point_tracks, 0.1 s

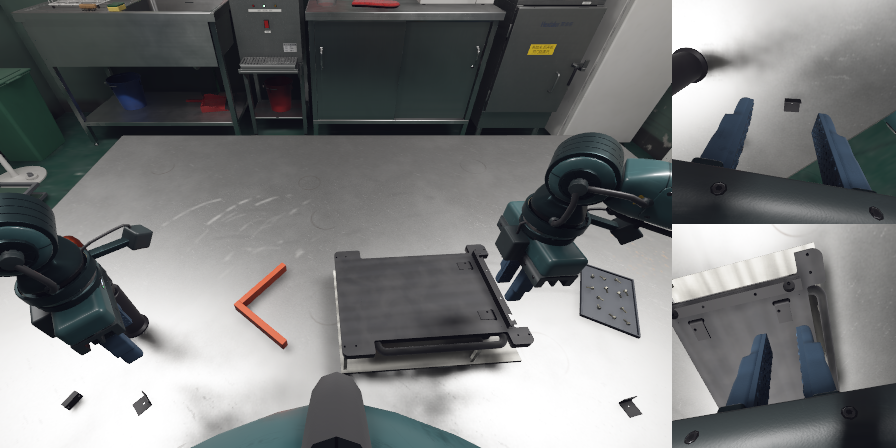R 262 91 486, 0 72 70, 6 70 -72, 22. L -291 156 446, 4 70 71, 62 54 -57, 50. Base. Head 0 44. Camera 1322, 0 -72 -69
0: (544.8, 227.2, 0.402)
1: (502.6, 272.3, 0.501)
2: (515.1, 295.5, 0.471)
10: (70.7, 286.8, 0.361)
11: (131.2, 355.3, 0.426)
12: (118.9, 317.8, 0.467)
base: (0.000, 0.000, 0.000)
head: (0.001, 0.767)

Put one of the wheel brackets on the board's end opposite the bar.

0: (544.4, 227.3, 0.403)
1: (502.4, 272.4, 0.502)
2: (514.8, 295.6, 0.471)
10: (75.7, 320.9, 0.376)
11: (132.6, 381.8, 0.442)
12: (115.1, 346.2, 0.478)
